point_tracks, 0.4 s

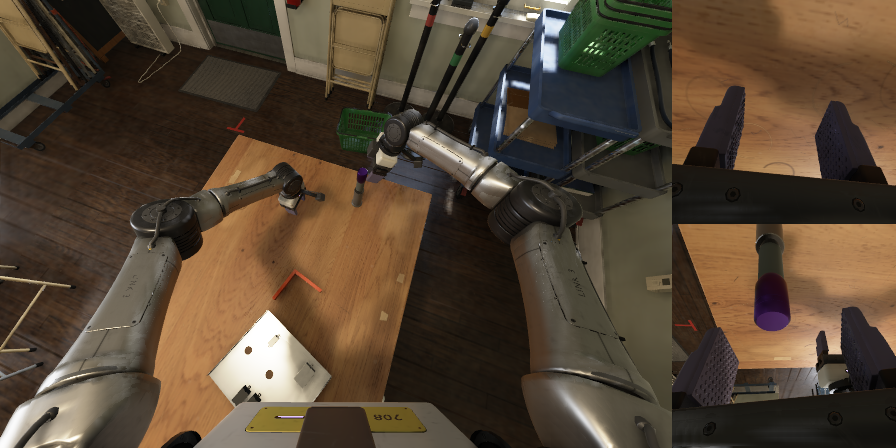R 120 -182 716, -28 33 90, -9 93 -37, 80. L -148 -74 835, 0 36 93, -39 86 -34, 56. Base. Head 0 69. Camera 884, 0 -36 -93
0: (391.7, 141.3, 0.608)
1: (373.0, 153.4, 0.734)
2: (372.2, 179.4, 0.697)
10: (289.1, 186.5, 0.724)
11: (290.6, 211.7, 0.823)
12: (299.7, 194.8, 0.848)
base: (0.000, 0.000, 0.000)
head: (0.002, 1.200)

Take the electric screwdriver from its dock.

0: (391.6, 141.6, 0.608)
1: (373.0, 153.6, 0.734)
2: (372.1, 179.7, 0.697)
10: (289.1, 186.8, 0.724)
11: (290.6, 211.9, 0.823)
12: (299.7, 195.0, 0.848)
base: (0.006, -0.003, 0.003)
